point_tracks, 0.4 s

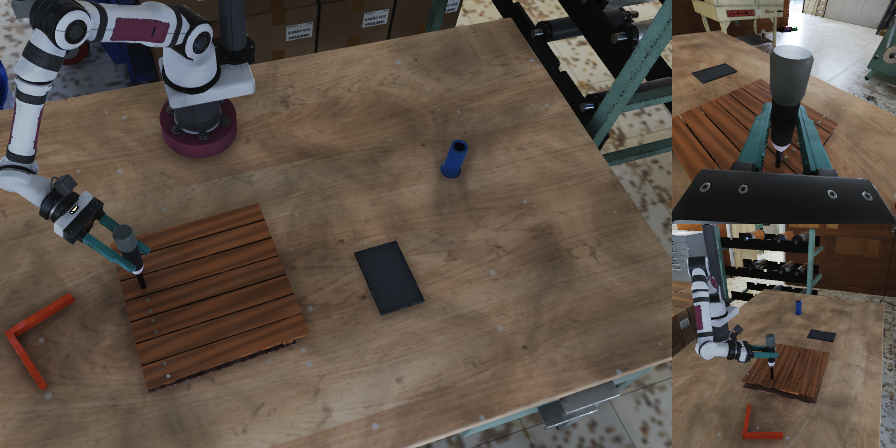R -347 58 1153, 81 59 8, -48 73 -49, 29. Camera 1210, 8 -52 -85
0: (76.9, 215.7, 1.143)
1: (143.6, 245.7, 1.165)
2: (125.9, 267.0, 1.141)

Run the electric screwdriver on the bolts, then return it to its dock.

0: (77.4, 216.1, 1.145)
1: (139.0, 252.2, 1.159)
2: (131.7, 261.0, 1.150)
